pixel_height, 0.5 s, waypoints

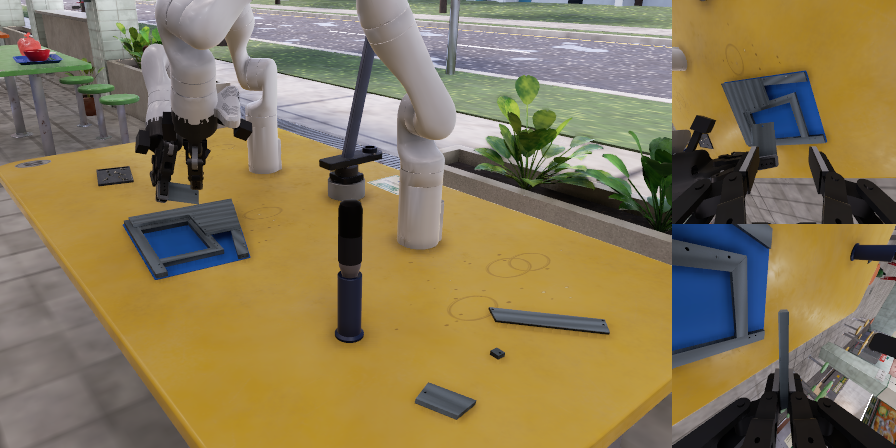R -345 383 1081, 10 68 -73, 49 -67 -55, 5. L -257 321 1017, -16 88 45, 13 47 -87, 54. Camera 536, 0 39 92, 100 0 0

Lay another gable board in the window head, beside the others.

R175188166491529463495 L196168216
